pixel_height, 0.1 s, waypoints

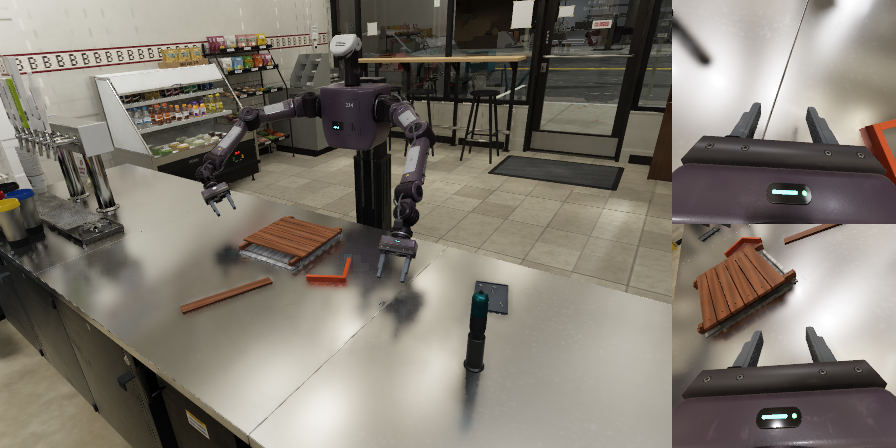R -502 653 1627, 50 53 -68, -86 19 -48, 60. L 128 694 1108, -31 70 -64, -90 -1 43, 63. Base. Camera 751, -2 42 91, 100 6 0

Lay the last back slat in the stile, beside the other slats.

R225209097500500499500 L390275057 B502529394
